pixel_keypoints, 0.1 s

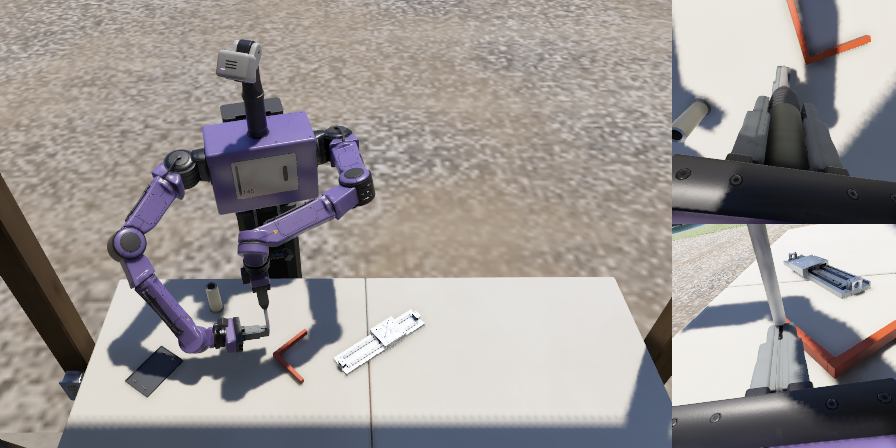R -215 325 1695, 95 -7 30, 26 67 -69, 2. L -208 202 1579, 2 72 70, 23 68 -70, 29. Base. Camera 1486, -2 -72 -70

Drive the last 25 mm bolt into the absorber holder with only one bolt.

R389665500428650503429665497 L421562500426609506426600493
